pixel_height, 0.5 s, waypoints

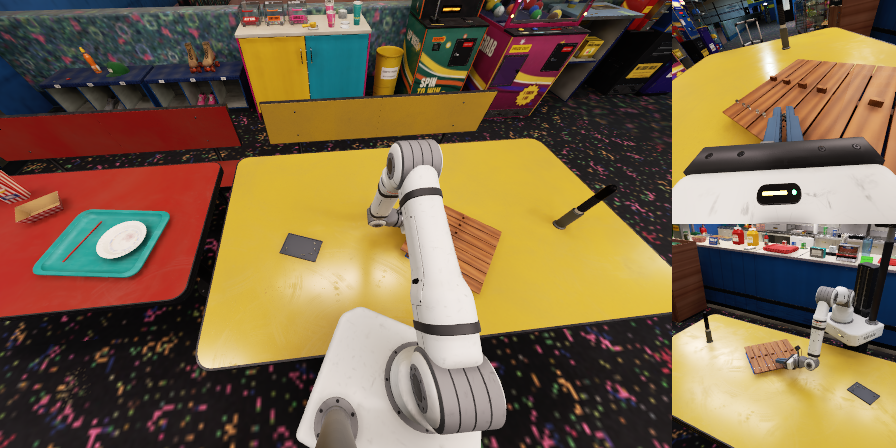R 366 723 521, 96 26 9, 7 9 -99, 6. Base. Head 22 55. Camera 785, 0 82 57, 100 0 0

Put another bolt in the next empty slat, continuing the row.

R427220059501500500494 B500500500 E500500
